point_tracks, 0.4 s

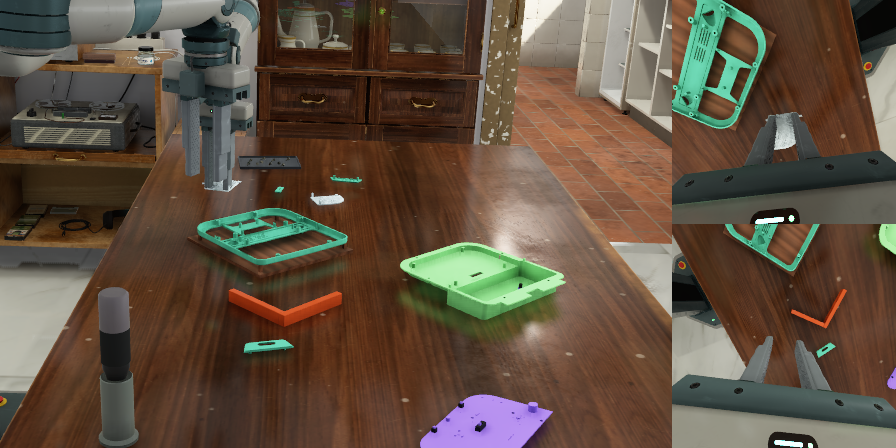R -200 -83 1485, -4 94 34, 88 19 -44, 40. L -239 -85 1953, -5 94 34, -97 -13 21, 28. Base. Camera 654, 4 -94 -33
0: (204.9, 92.3, 1.444)
1: (189.5, 165.7, 1.498)
2: (221.3, 172.3, 1.472)
10: (217.7, 123.3, 1.912)
11: (206.2, 179.6, 1.957)
12: (228.3, 182.3, 1.948)
base: (0.000, 0.000, 0.000)

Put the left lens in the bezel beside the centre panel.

0: (205.0, 92.3, 1.444)
1: (189.6, 165.7, 1.498)
2: (221.4, 172.3, 1.471)
10: (222.4, 133.3, 1.809)
11: (208.8, 195.0, 1.840)
12: (235.5, 193.1, 1.858)
